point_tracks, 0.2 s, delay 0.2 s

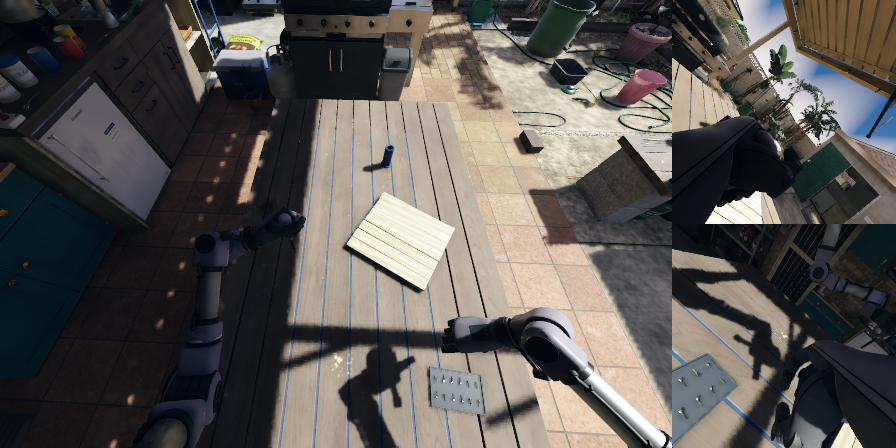R 316 320 641, -2 48 88, -100 3 -4, 6, tips 15 31 108, 22 61 110, 5 44 74, -11 40 66, -27 38 60. L -72 12 603, 94 25 -25, -33 86 -39, 0, tips 36 -60 104, 21 -35 72, 5 -34 71, -10 -30 65, -26 -31 59. Base. Head 0 60. Camera 1595, 0 -50 -87
0: (477.8, 341.1, 0.535)
1: (458.1, 342.9, 0.641)
2: (448.6, 343.4, 0.640)
3: (0.015, 0.031, 0.108)
4: (0.022, 0.061, 0.110)
5: (0.005, 0.044, 0.074)
6: (-0.011, 0.040, 0.066)
7: (-0.027, 0.038, 0.060)
10: (265.2, 216.2, 0.632)
11: (304.9, 231.4, 0.599)
12: (308.0, 224.5, 0.606)
13: (0.036, -0.060, 0.104)
14: (0.021, -0.035, 0.072)
15: (0.005, -0.034, 0.071)
16: (-0.010, -0.030, 0.065)
17: (-0.026, -0.031, 0.059)
base: (0.000, 0.000, 0.000)
head: (-0.002, 1.048)

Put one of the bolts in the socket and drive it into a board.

0: (485.2, 381.2, 0.526)
1: (463.9, 375.8, 0.632)
2: (455.6, 379.7, 0.628)
3: (0.016, 0.032, 0.108)
6: (-0.011, 0.040, 0.067)
10: (265.1, 216.0, 0.632)
11: (305.0, 231.2, 0.598)
12: (308.0, 224.3, 0.606)
13: (0.035, -0.064, 0.103)
14: (0.022, -0.043, 0.056)
15: (0.005, -0.042, 0.057)
16: (-0.011, -0.043, 0.053)
17: (-0.027, -0.040, 0.048)
